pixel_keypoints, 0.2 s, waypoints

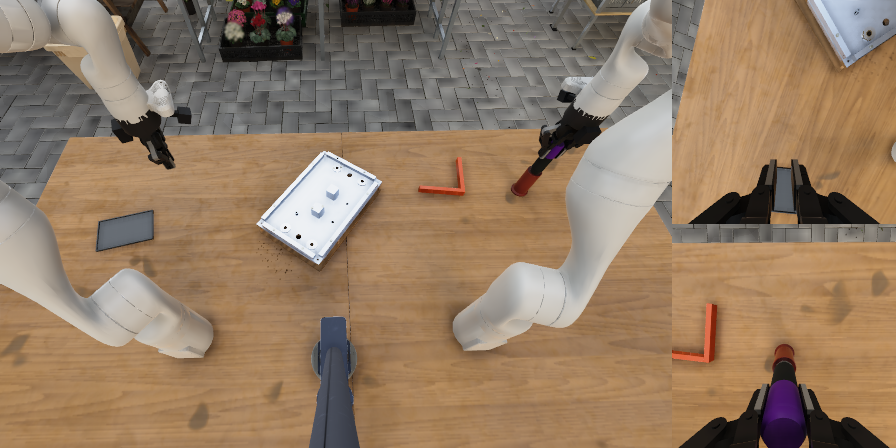R 548 -187 829, -1 47 89, 100 -2 2, 31. L -393 -154 760, 0 49 87, 37 81 -45, 15. Camera 808, 0 -49 -87

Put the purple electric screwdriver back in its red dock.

R746335505701391503727389503 L303340501
